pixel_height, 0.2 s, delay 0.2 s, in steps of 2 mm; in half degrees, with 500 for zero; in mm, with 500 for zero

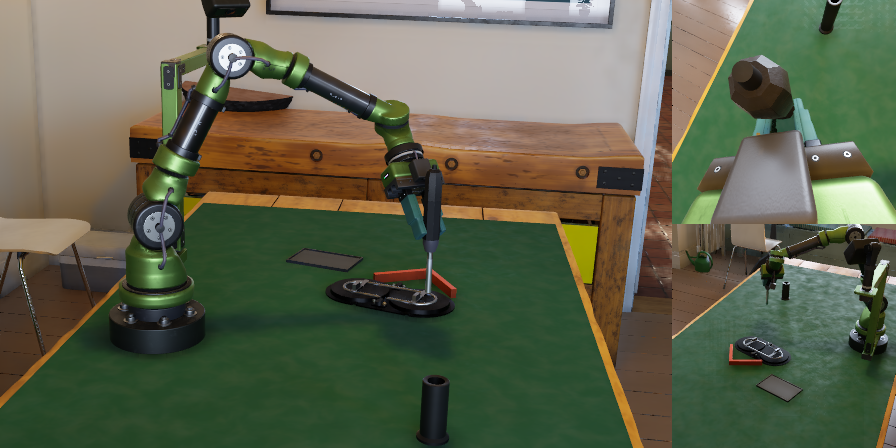R 173 470 1562, 29 77 -57, -89 0 -46, 28. Camera 1449, 1 29 96, 100 -3 0

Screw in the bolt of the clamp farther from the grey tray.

R424214488500477500472
